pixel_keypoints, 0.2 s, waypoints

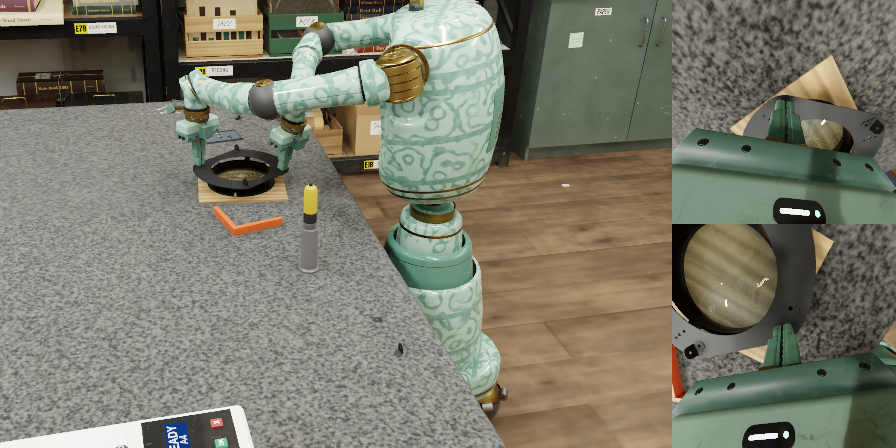R -143 -161 2217, -23 76 60, 65 -34 68, 1. L -373 -174 2223, -4 88 48, 65 -34 68, 1. Base. Camera 975, 4 -88 -47

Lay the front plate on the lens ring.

R455359501445414502448412500 L361344502365404500361406503 B500500500
